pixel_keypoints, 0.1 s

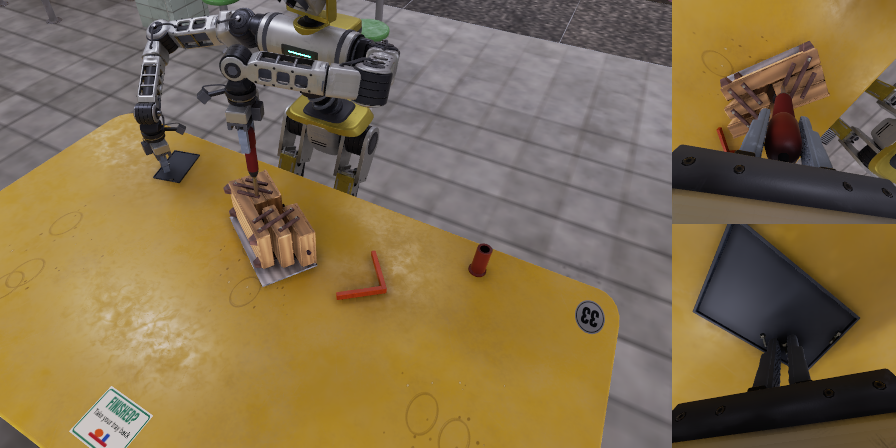R -569 -189 1536, 0 68 73, 55 61 -57, 10. L -216 -199 1131, -2 69 73, 14 -72 68, 34. Base. Camera 1008, 0 -68 -73

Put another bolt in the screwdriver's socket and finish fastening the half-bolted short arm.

R320371500327409502331420498 L406314500413374490411382510 B500500500
